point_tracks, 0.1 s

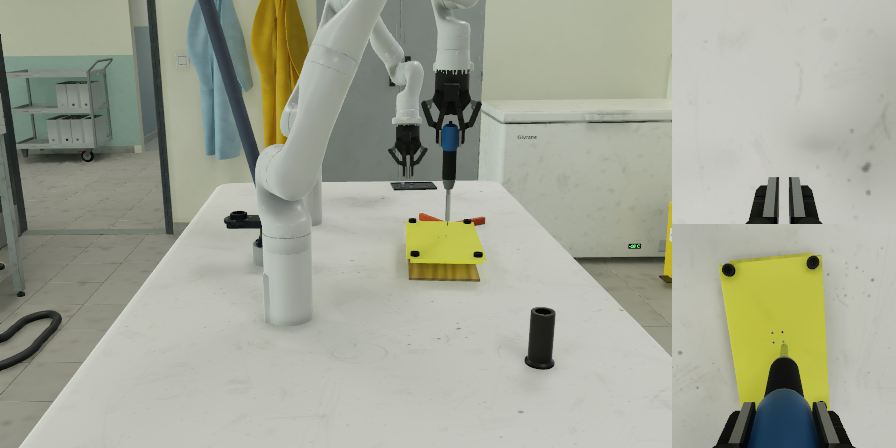R 258 -200 1570, 1 96 28, 98 4 -18, 37. L 230 -170 2210, 1 100 0, -99 1 15, 6. Camera 1303, -1 -96 -28
0: (451.2, 80.6, 1.537)
1: (436.7, 134.4, 1.576)
2: (462.1, 134.9, 1.565)
10: (406.8, 131.8, 2.210)
11: (403.1, 169.6, 2.212)
12: (411.4, 169.4, 2.208)

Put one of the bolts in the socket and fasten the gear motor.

0: (451.2, 80.0, 1.537)
1: (444.8, 134.0, 1.572)
2: (453.7, 134.1, 1.568)
10: (405.2, 130.8, 2.247)
11: (401.1, 168.0, 2.259)
12: (409.7, 167.9, 2.254)
